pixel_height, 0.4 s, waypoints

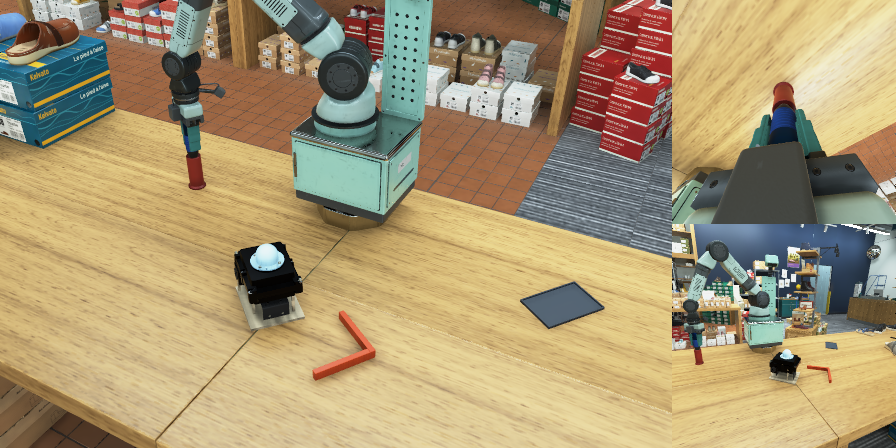R -384 841 1603, -1 100 0, -52 -1 86, 33. Camera 973, 0 57 82, 100 0 0

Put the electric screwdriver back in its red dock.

R192142130500500499515
